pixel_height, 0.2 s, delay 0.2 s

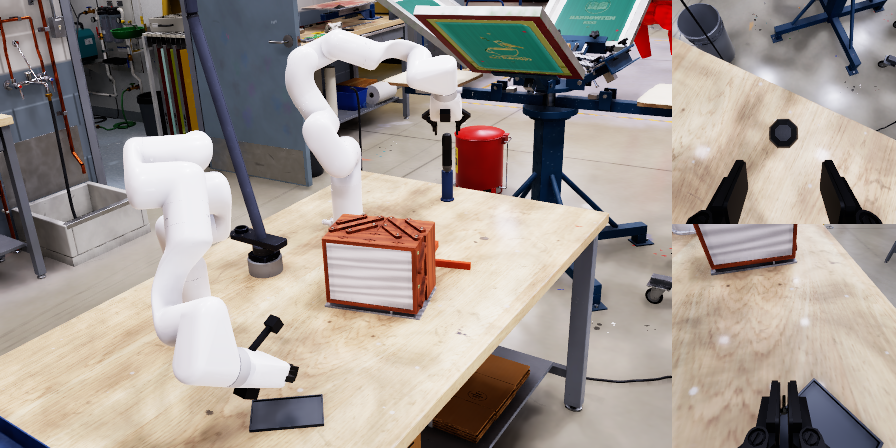R -157 829 1203, 53 55 64, 77 0 -64, 6. L 321 636 2256, 9 86 49, 98 0 -18, 62. Camera 907, -3 39 92, 100 7 0

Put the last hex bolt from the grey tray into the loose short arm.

R295325135480473513494 L445127271
